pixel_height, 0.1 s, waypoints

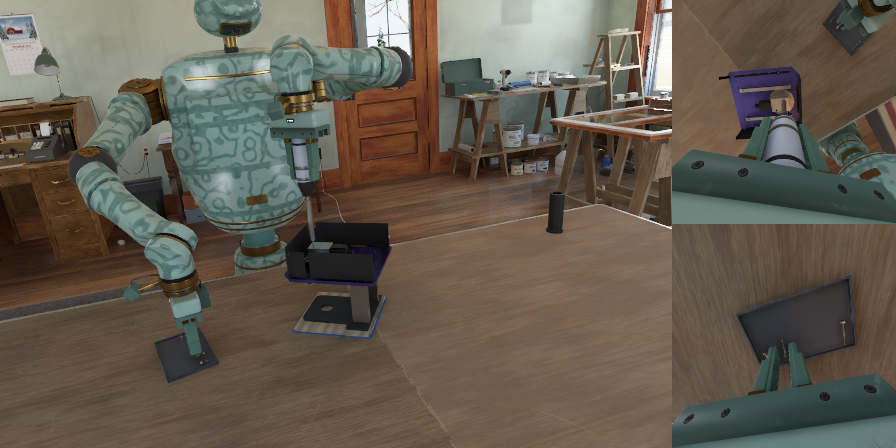R -323 506 783, 0 100 0, -42 0 91, 15. L -82 218 908, 0 100 -1, -83 0 57, 36. Base. Camera 537, -3 34 94, 100 9 0

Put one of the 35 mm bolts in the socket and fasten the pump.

R194343031499500499500 L304177311501500501490 B500499500
